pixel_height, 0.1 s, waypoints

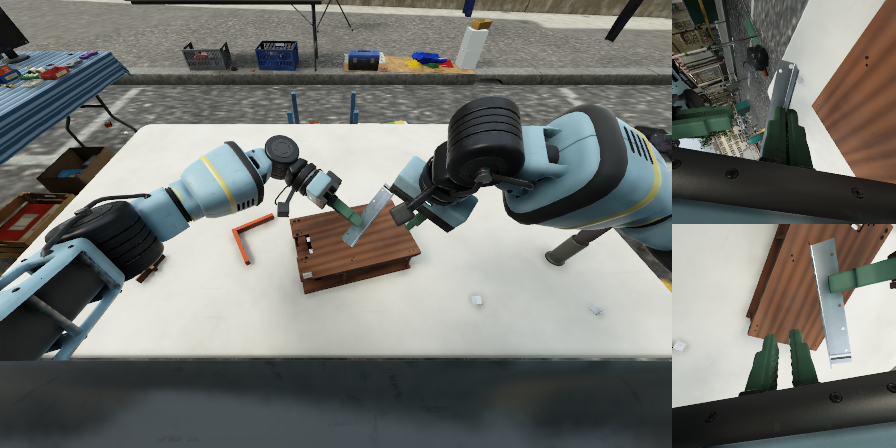R 132 348 286, -12 95 28, -78 -27 57, 14. L 45 402 326, 77 43 -46, -10 81 58, 0. Base. Camera 603, 0 78 62, 100 0 0

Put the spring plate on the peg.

R443239230481545504500 L353216190560534505499
